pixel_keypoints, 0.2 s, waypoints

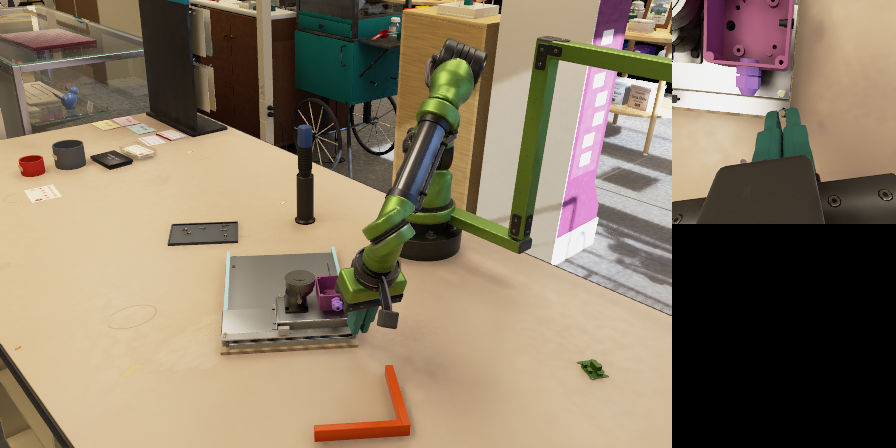R 36 161 1069, -17 69 70, 93 -14 35, 6. Camera 658, 2 -90 -44

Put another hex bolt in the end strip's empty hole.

R536578502516650503526647501
